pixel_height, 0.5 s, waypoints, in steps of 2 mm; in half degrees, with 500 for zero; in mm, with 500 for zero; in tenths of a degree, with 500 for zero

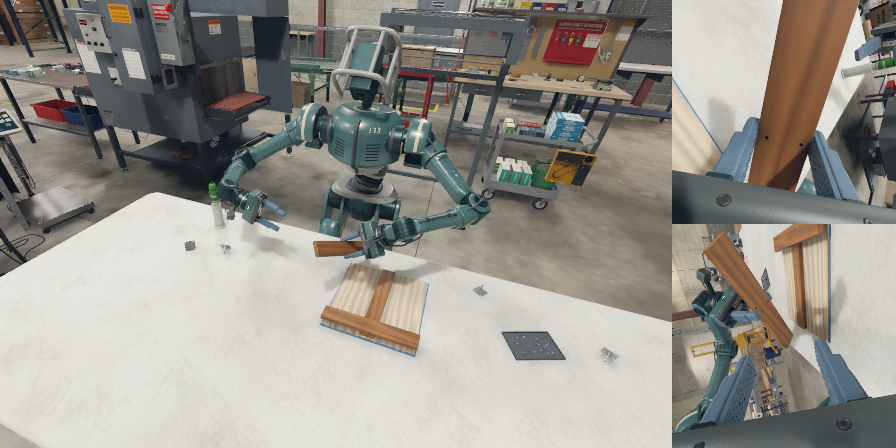R -169 624 920, 88 35 -32, -37 93 0, 56. L 62 661 830, -76 58 28, -24 -66 71, 46. Base. Camera 1595, 2 56 82, 100 -4 0

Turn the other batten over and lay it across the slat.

R255204492504492545500 L364255459452539465490 B500500500
